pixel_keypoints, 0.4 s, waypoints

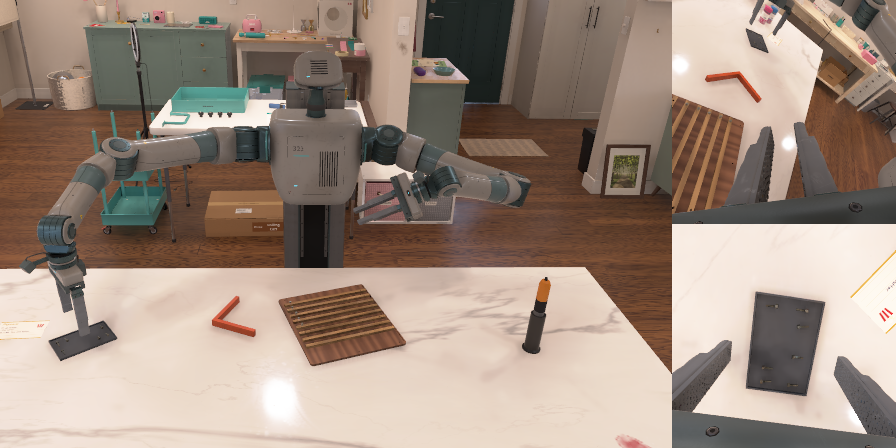R -678 246 1554, -2 89 46, -64 -36 68, 118. L 69 -24 1705, -92 37 15, -31 -90 31, 24. Base. Camera 1775, 3 -89 -45

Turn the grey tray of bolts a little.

R239611521256686521238649520 L562463500520476500525496500 B500500500
